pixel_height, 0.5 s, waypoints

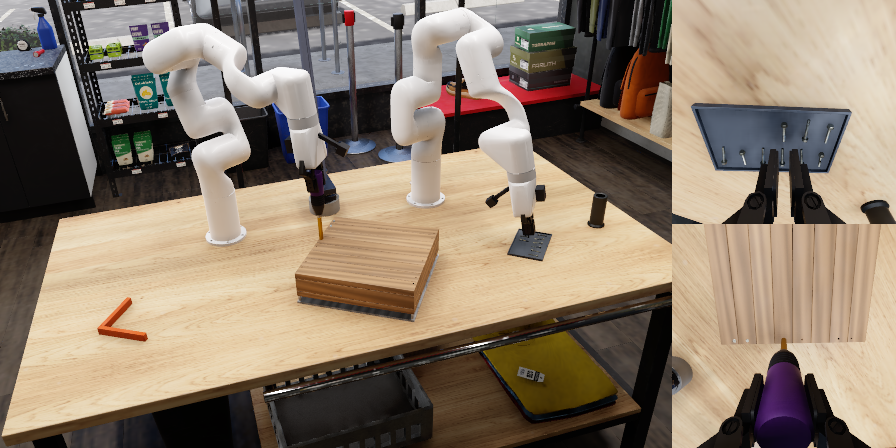R -95 675 1444, 11 99 -4, -35 0 -94, 36. L 492 890 1520, 19 98 -8, 40 0 92, 10. Camera 946, -3 49 87, 100 6 0

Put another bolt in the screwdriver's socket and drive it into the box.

R314181265500500501464 L527225056500500500501
